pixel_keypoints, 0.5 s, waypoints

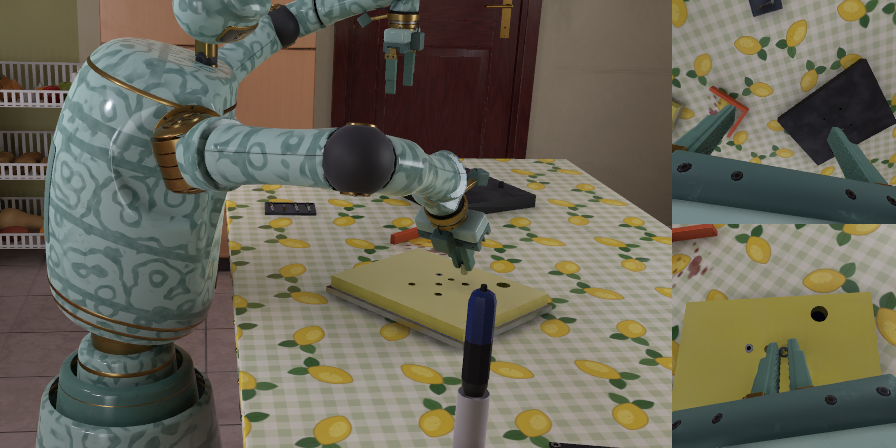R 217 63 1575, 30 64 71, 82 21 -53, 11. L 138 -304 2009, -4 95 31, 37 -28 89, 110. Base. Camera 617, 4 -95 -31

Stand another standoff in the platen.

R611496504621561502632565505 L565207500571284500552297500 B500500500
